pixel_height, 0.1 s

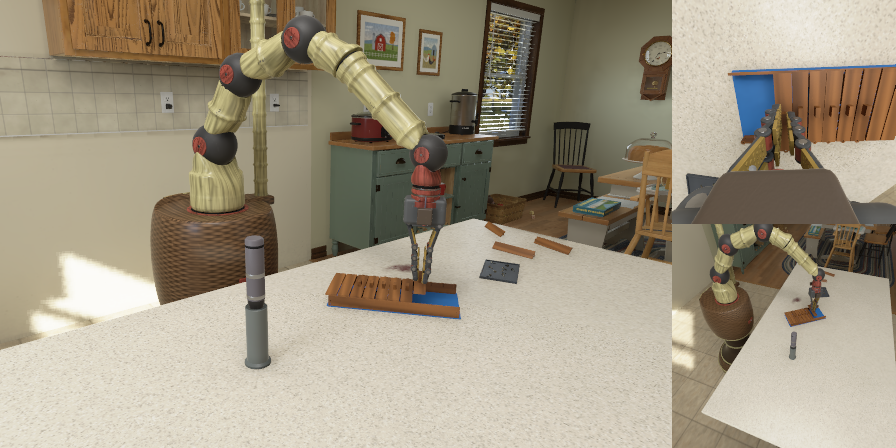R 205 399 1026, 0 100 0, -98 0 18, 7. Base. Camera 474, 0 27 96, 100 -2 0

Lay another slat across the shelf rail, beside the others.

R419274070500500500498
